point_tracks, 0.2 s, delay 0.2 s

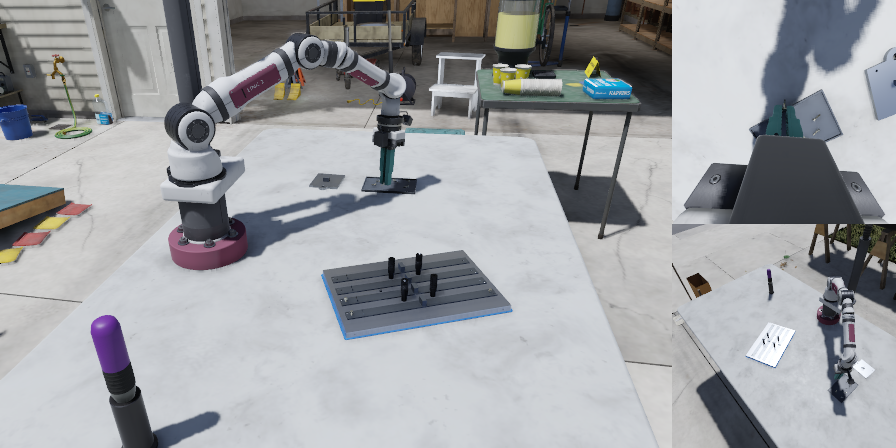R 134 -119 1418, -3 93 37, -69 -29 67, 6. Camera 1355, -3 -89 -46
0: (387.7, 134.9, 1.373)
1: (388.2, 180.0, 1.409)
2: (381.0, 177.7, 1.426)

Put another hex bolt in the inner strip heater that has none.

0: (394.1, 138.0, 1.309)
1: (399.4, 185.4, 1.335)
2: (391.6, 185.4, 1.341)
